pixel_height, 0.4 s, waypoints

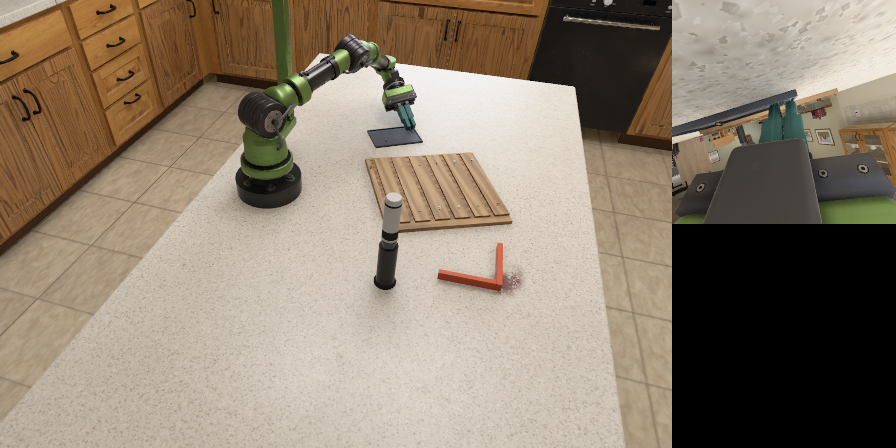R 234 749 1327, 32 52 -79, 95 -14 29, 6. Camera 772, 1 66 75, 100 -1 0

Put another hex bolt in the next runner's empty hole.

R410119042504503501494
